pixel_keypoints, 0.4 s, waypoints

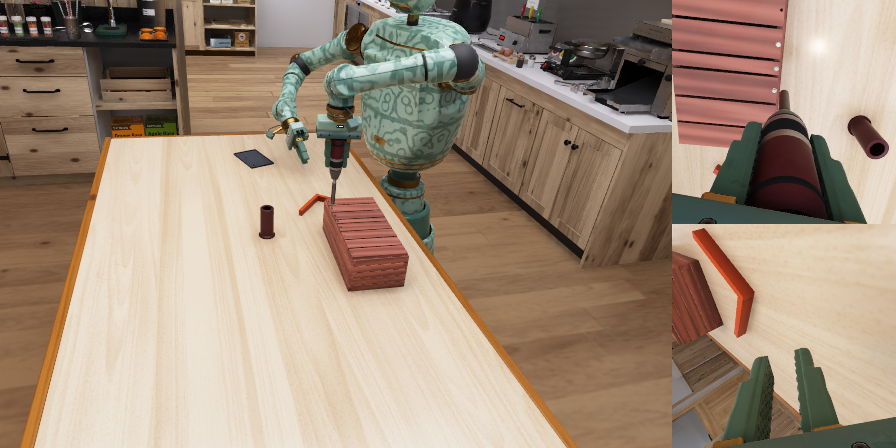R -111 -232 1831, 38 88 -28, -26 39 89, 18. L 0 -161 1341, -8 86 51, -99 -1 -13, 33. Base. Camera 1575, 7 -86 -51

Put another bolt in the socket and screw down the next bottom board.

R448350506455395522458397518 L516361451507430453515429454 B500500500
